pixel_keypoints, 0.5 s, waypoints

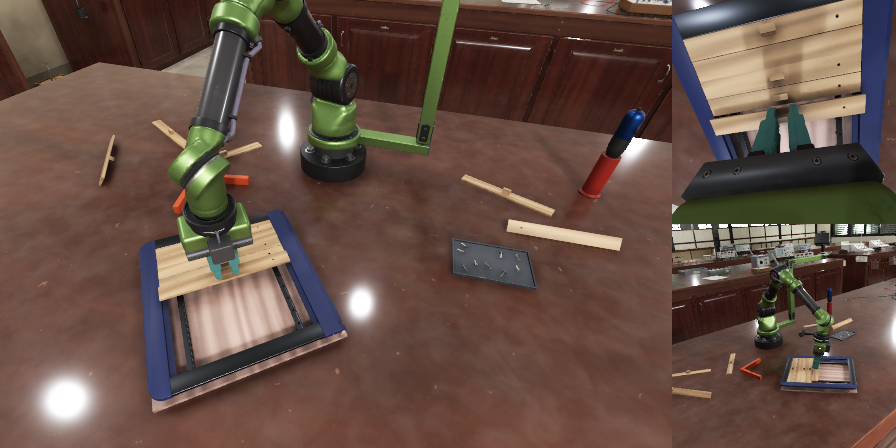R -186 71 604, -10 63 77, 91 -25 32, 17. Camera 508, 2 -75 -66

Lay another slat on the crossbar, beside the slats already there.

R377497507385566510397561501
